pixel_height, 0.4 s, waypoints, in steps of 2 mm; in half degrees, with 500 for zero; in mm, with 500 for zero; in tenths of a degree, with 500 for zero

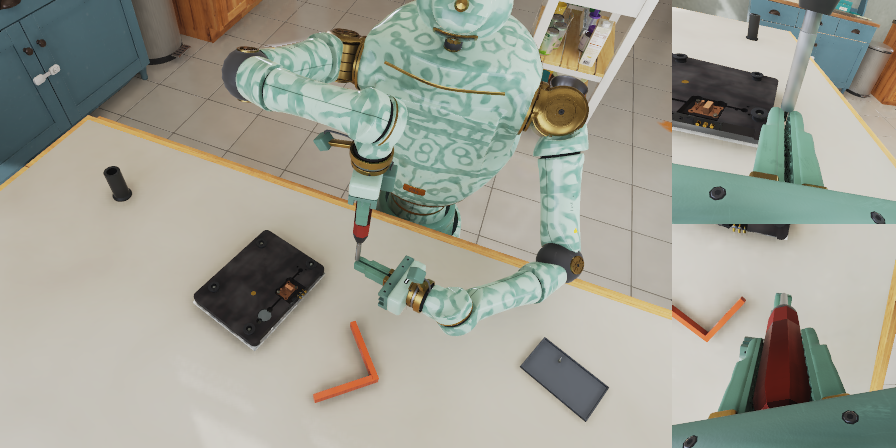R 78 635 546, 0 100 1, 22 -1 98, 29. L 88 800 540, -82 12 57, 57 0 82, 3. Base. Camera 1671, 3 78 63, 100 -4 0

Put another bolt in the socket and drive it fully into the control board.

R363209520499500500490 L361263437500500501503
